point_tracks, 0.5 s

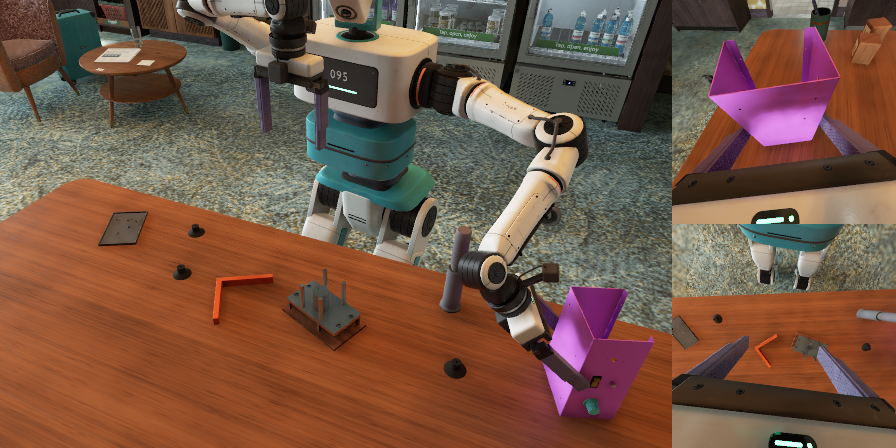R -89 -185 1062, 0 81 59, 83 33 -45, 128. L 420 233 933, 71 61 36, -7 58 -81, 125. Base. Camera 837, 0 -81 -59
0: (289.1, 76.3, 0.991)
1: (264.3, 124.4, 1.095)
2: (321.5, 142.4, 1.029)
10: (529.4, 315.8, 0.889)
11: (579.7, 384.8, 0.874)
12: (556.1, 322.3, 0.992)
base: (0.000, 0.000, 0.000)

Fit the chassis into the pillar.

0: (279.2, 85.7, 0.999)
1: (260.6, 134.4, 1.096)
2: (305.9, 148.8, 1.044)
10: (530.4, 307.5, 0.878)
11: (577.0, 376.4, 0.869)
12: (560.4, 316.1, 0.974)
